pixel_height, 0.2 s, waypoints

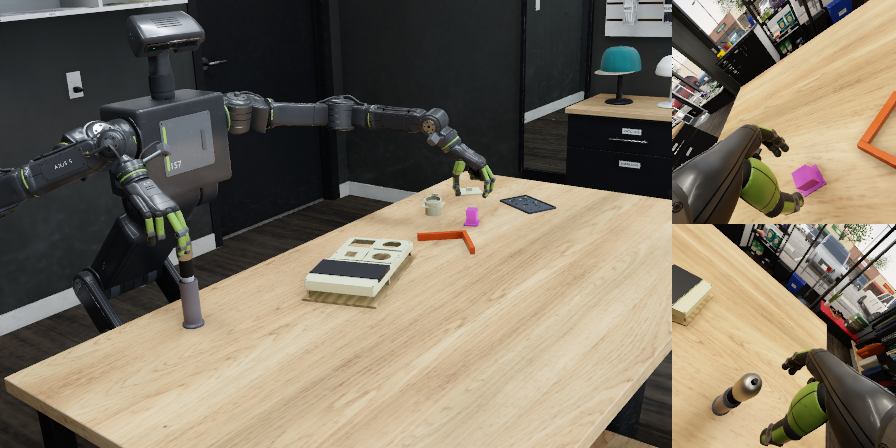R -375 529 1481, 0 100 0, 76 1 -65, 87, tips 15 -4 125, 23 98 125, 7 97 126, -10 40 66, -21 39 60. L 343 638 2085, 1 100 -1, -94 1 33, 60, tips 15 -9 125, 24 -84 126, 6 -85 126, -10 -40 66, -21 -39 60. Base. Camera 731, -2 32 95, 100 6 0

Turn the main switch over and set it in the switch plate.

R166243203500500500499t500500500i500500500m500500500l501499500 L471193088500500500493t500495500i500505500m500506500r500500500l500500500 B500500500
